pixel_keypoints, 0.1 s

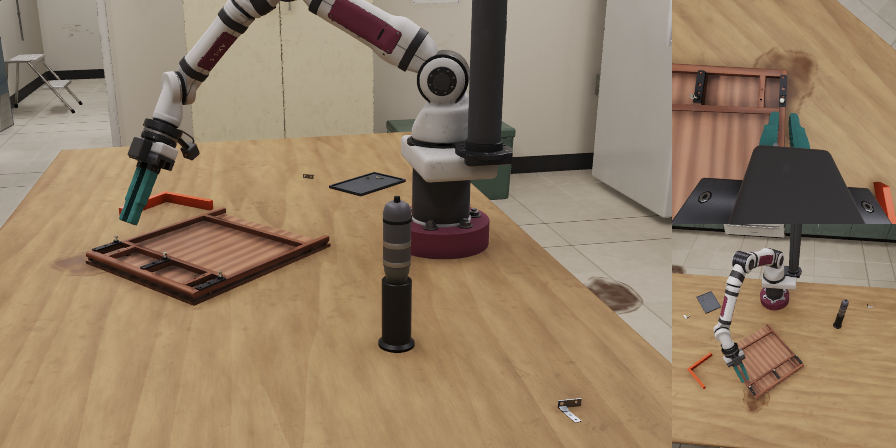R -362 -13 1394, -33 94 -8, -74 -21 64, 13. Camera 1254, -2 -95 -33

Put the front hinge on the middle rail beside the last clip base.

R336373517322473512303461532
